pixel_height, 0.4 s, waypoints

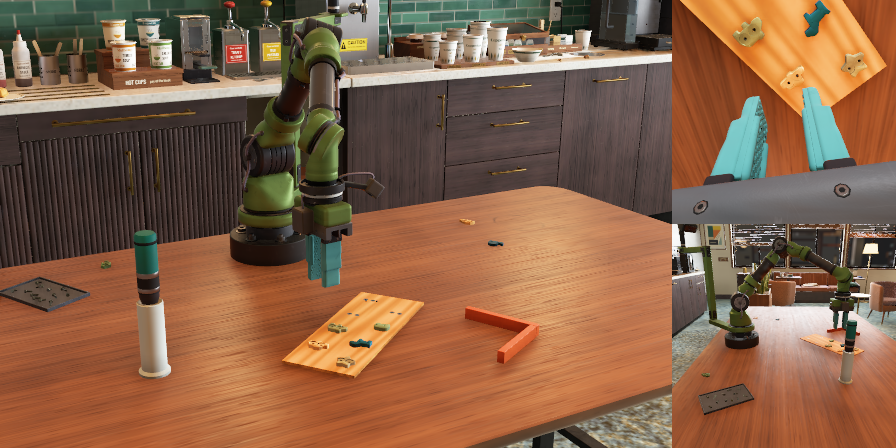R -21 481 1268, 1 100 0, 54 -1 -84, 30. Camera 605, 0 30 95, 100 0 0

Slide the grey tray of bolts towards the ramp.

R304225180501495501492
